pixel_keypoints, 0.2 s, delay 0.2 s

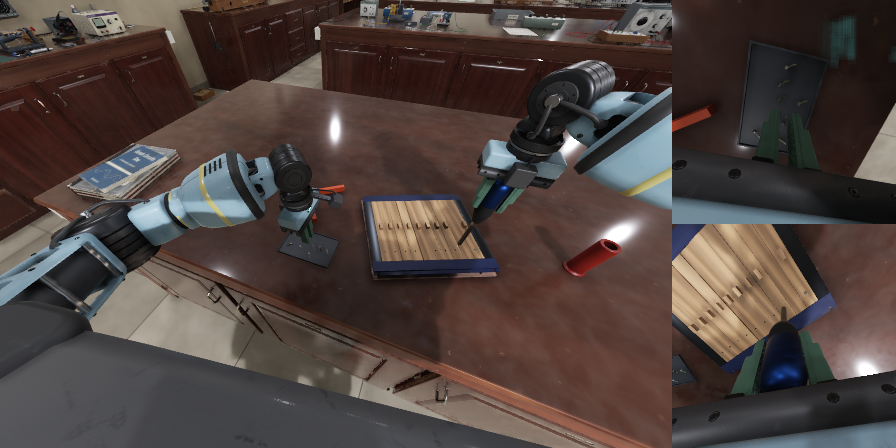R 317 -43 465, 0 65 76, 93 28 -23, 35. L -74 31 579, 6 65 76, -36 72 -59, 10. Base. Head 12 50. Camera 522, 0 -65 -76

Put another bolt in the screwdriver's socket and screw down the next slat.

R688390497640463496663472501 L461480530463532529470521525 B500500500
